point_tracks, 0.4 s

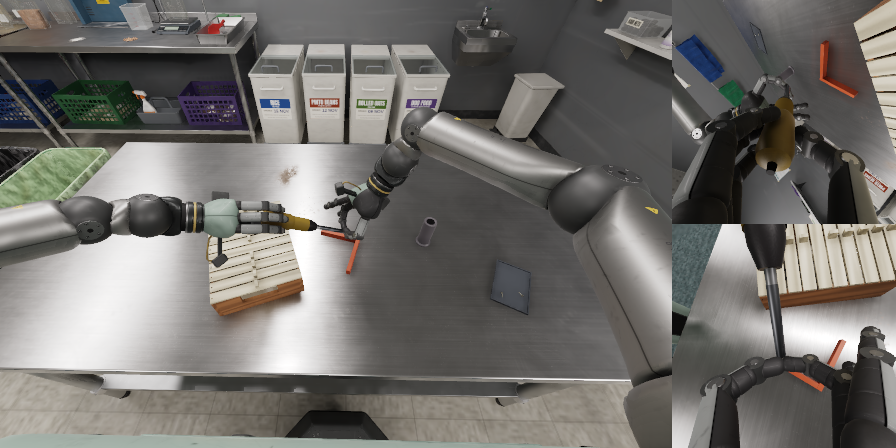R 18 19 686, -51 68 53, -29 -72 63, 0, tips 0 -8 128, 23 89 140, 0 5 130, -23 78 145. L -132 -7 584, 86 3 52, -52 11 85, 30, tips 0 19 144, 23 -13 144, 0 -29 146, -23 -14 145. Base. Camera 694, 0 -66 -75
0: (368.6, 196.7, 0.622)
1: (343.3, 233.1, 0.680)
2: (340.9, 227.5, 0.692)
3: (0.000, -0.008, 0.128)
4: (0.023, 0.089, 0.140)
5: (0.000, 0.005, 0.130)
6: (-0.023, 0.078, 0.145)
10: (216.5, 217.5, 0.522)
11: (271.9, 221.2, 0.605)
12: (279.3, 218.4, 0.562)
13: (0.000, 0.019, 0.144)
14: (0.023, -0.013, 0.144)
15: (0.000, -0.029, 0.146)
16: (-0.023, -0.014, 0.145)
base: (0.000, 0.000, 0.000)

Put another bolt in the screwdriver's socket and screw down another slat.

0: (367.2, 196.0, 0.619)
1: (341.8, 232.6, 0.677)
2: (339.4, 226.9, 0.690)
3: (0.000, -0.005, 0.127)
4: (0.023, 0.094, 0.136)
5: (0.000, -0.001, 0.127)
6: (-0.023, 0.088, 0.140)
10: (214.0, 217.1, 0.519)
11: (271.1, 220.3, 0.596)
12: (276.1, 218.4, 0.566)
13: (0.000, -0.007, 0.131)
14: (0.023, -0.008, 0.142)
15: (0.000, 0.004, 0.133)
16: (-0.023, -0.007, 0.142)
